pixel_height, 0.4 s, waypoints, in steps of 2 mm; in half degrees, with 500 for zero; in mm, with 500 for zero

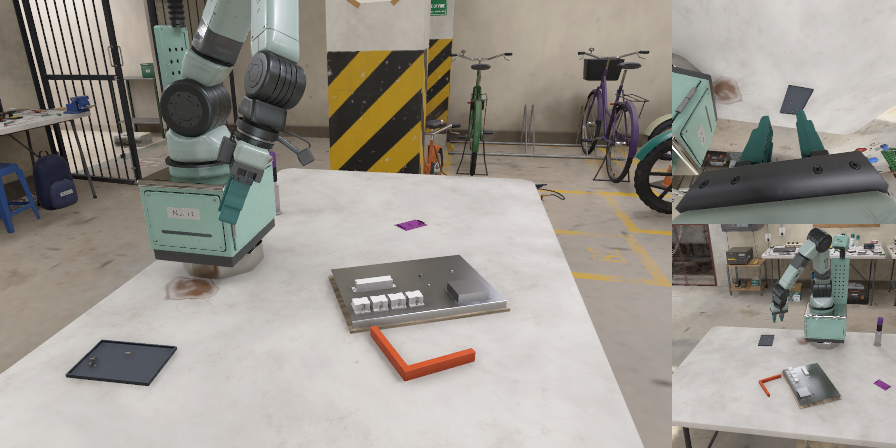R -185 267 730, -40 91 -9, 24 1 -97, 35. Camera 1271, -1 37 93, 100 2 0

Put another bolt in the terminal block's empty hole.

R188243480497529519490
